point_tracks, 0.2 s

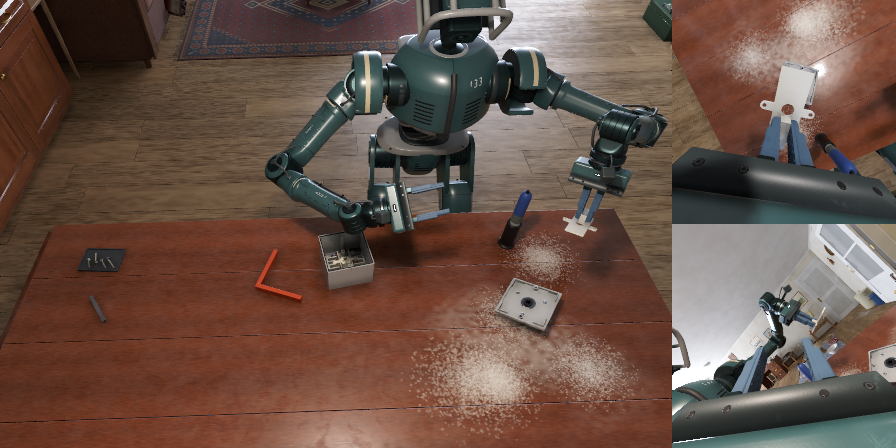R 240 -57 1097, 96 -21 -18, 19 98 -9, 50. L 569 -22 1102, -8 86 51, -79 -36 49, 11. Base. Camera 1121, -1 -64 -77
0: (388.7, 209.2, 1.119)
1: (437.2, 183.2, 1.100)
2: (443.8, 212.9, 1.094)
10: (602.7, 165.3, 1.041)
11: (576.6, 211.0, 1.110)
12: (591.0, 215.9, 1.094)
base: (0.000, 0.000, 0.000)

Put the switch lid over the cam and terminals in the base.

0: (388.4, 209.3, 1.119)
1: (436.9, 183.2, 1.101)
2: (443.5, 212.9, 1.094)
10: (602.4, 165.2, 1.041)
11: (578.9, 211.8, 1.107)
12: (588.1, 214.9, 1.097)
base: (0.000, -0.007, 0.000)
